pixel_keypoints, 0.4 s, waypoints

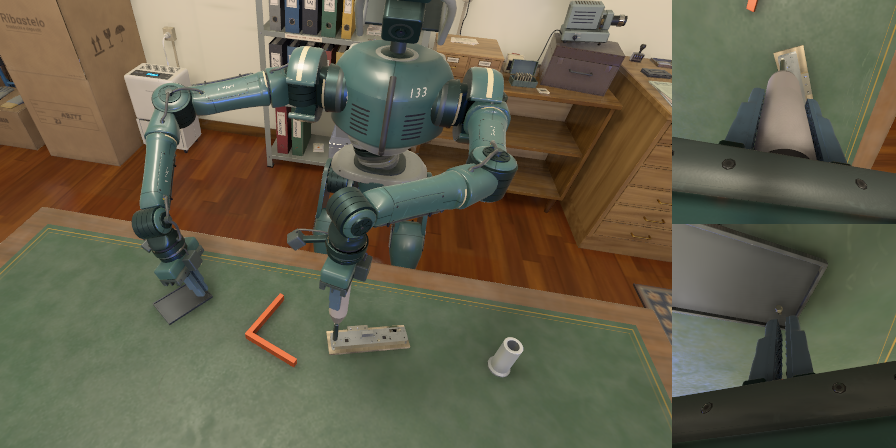R -324 156 935, 28 76 59, 22 -65 73, 6. L 6 131 732, -8 71 70, 34 -64 69, 37. Base. Camera 796, 6 -73 -68

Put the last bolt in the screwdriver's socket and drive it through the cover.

R340545506361607502368591507 L508538499506588494498616504 B500500500
